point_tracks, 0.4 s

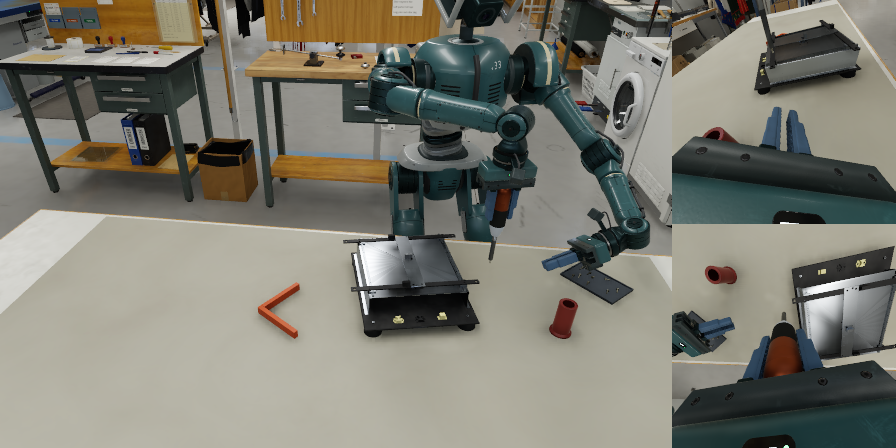R 362 -24 1073, 2 85 53, -99 7 -9, 34. L 518 99 1174, -92 37 13, 7 -16 99, 10. Base. Camera 822, -2 -85 -53
0: (507.3, 163.0, 1.010)
1: (509.8, 211.4, 1.076)
2: (486.2, 213.2, 1.071)
10: (597.0, 245.7, 1.159)
11: (546.0, 262.1, 1.189)
12: (550.3, 265.0, 1.160)
base: (0.000, 0.000, 0.000)

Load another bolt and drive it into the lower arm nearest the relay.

0: (481.4, 176.6, 1.010)
1: (477.5, 224.6, 1.075)
2: (468.8, 225.2, 1.074)
10: (610.9, 237.5, 1.148)
11: (567.4, 267.7, 1.197)
12: (566.0, 266.3, 1.172)
